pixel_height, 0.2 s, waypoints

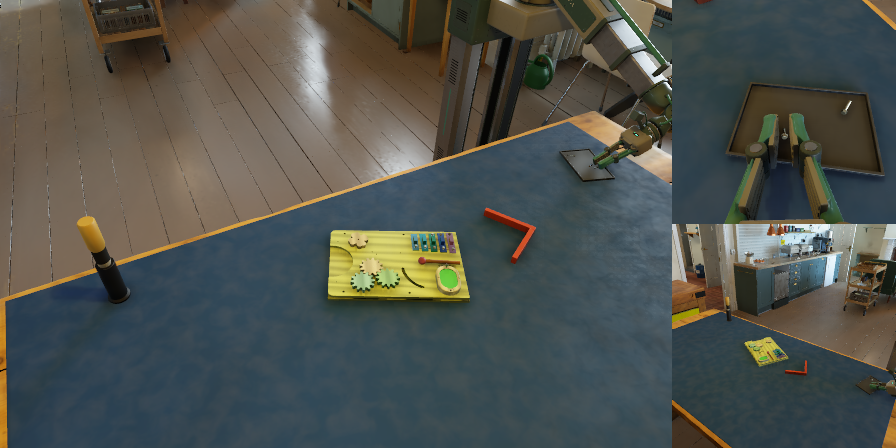R 762 847 1190, -84 48 -24, -29 -1 96, 10. Base. Camera 872, 0 67 74, 100 0 0

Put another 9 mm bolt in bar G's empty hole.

R601161025500500500500 B500500500
